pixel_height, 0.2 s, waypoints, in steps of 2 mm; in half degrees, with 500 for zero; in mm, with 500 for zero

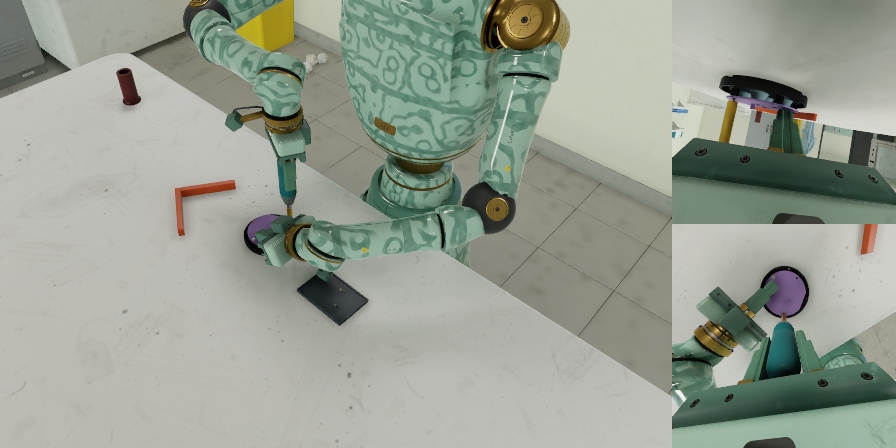R -89 711 837, 0 100 0, -32 0 95, 33. L -142 837 804, -62 50 60, -69 0 -72, 0. Camera 1630, 0 71 71, 100 0 0

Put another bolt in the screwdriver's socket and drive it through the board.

R286177458500500500490 L264238392499500498500
